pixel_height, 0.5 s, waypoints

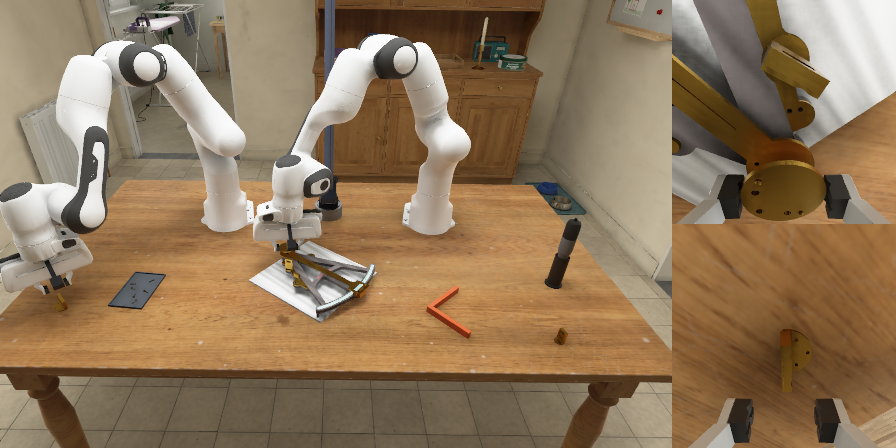R -732 753 891, 0 100 0, -75 0 -67, 38. L -140 759 1088, -6 100 -2, -98 -6 -21, 49. Camera 822, 1 53 85, 100 -1 0

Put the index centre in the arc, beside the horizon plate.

R055284069500500500500 L287245063500501502494
